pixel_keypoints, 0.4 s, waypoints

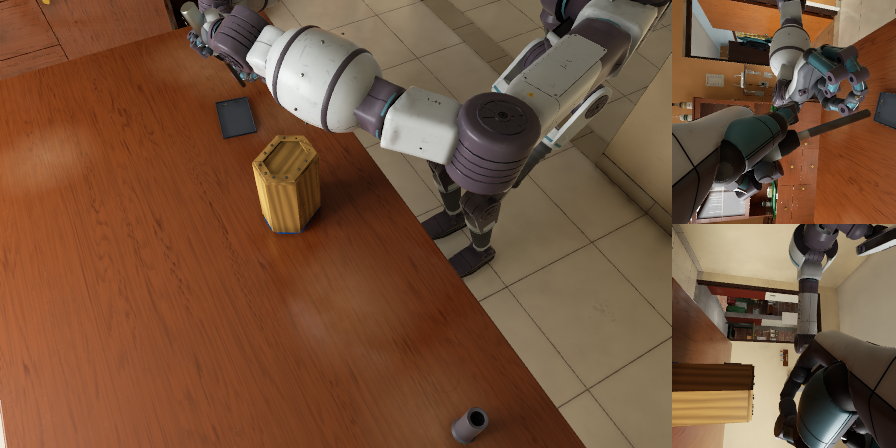R -203 -335 1137, -6 97 -24, 91 -4 -42, 0, tips 24 51 133, 28 66 135, 9 56 79. L -309 -353 1022, -77 25 58, -4 90 -44, 0, tips 85 -117 98, 31 -42 85, 7 -41 71. Base. Camera 1008, 1 -55 -83

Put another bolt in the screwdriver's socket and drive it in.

R410219528401292569407293567t501505497i501497498m500500500 L389205499352252499353241499t498499501i501499494m500496498 B500500500
